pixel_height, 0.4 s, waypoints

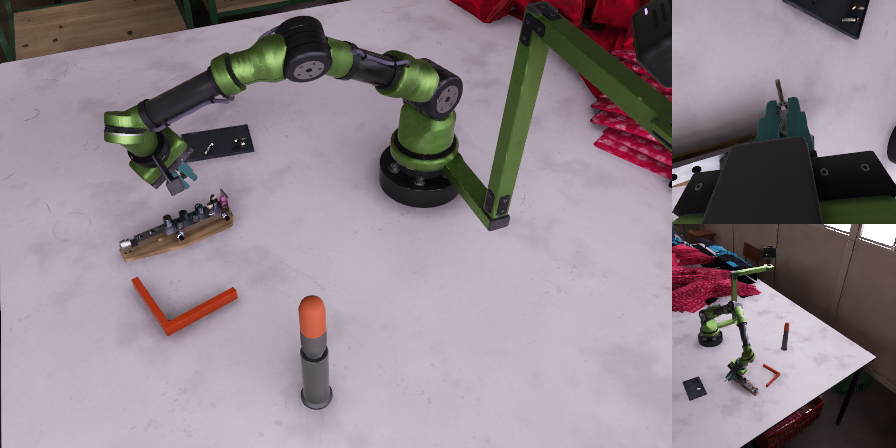R -291 787 928, 21 86 46, 68 -47 56, 11. Camera 858, -1 70 71, 100 1 0

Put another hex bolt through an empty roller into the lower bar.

R183178080515453473497
